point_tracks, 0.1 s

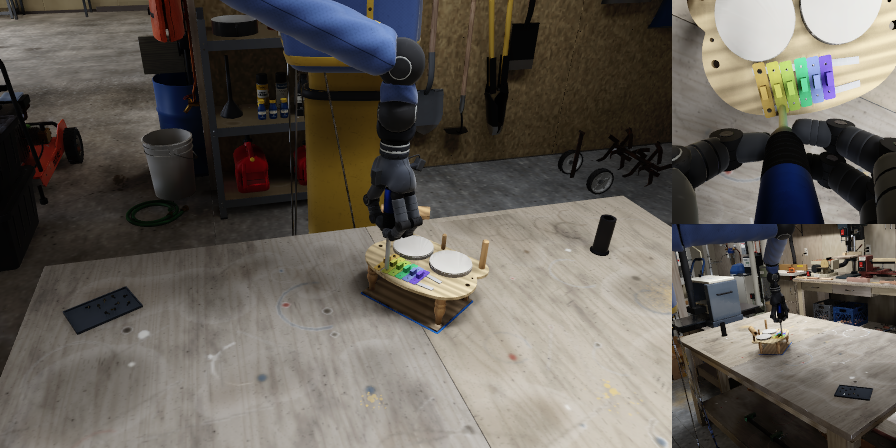R 113 18 1177, -2 89 46, 54 40 -74, 12, tips 0 -20 158, 15 15 159, -15 14 159. Base. Camera 793, 0 -87 -50
0: (391.2, 179.8, 1.122)
1: (382.8, 228.2, 1.189)
2: (392.0, 234.3, 1.165)
3: (0.000, -0.020, 0.158)
4: (0.015, 0.015, 0.159)
5: (-0.015, 0.014, 0.159)
base: (0.000, 0.000, 0.000)

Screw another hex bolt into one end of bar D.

0: (391.2, 178.8, 1.122)
1: (384.5, 228.4, 1.184)
2: (390.3, 232.2, 1.169)
3: (0.000, -0.005, 0.149)
4: (0.015, 0.000, 0.150)
5: (-0.015, 0.002, 0.153)
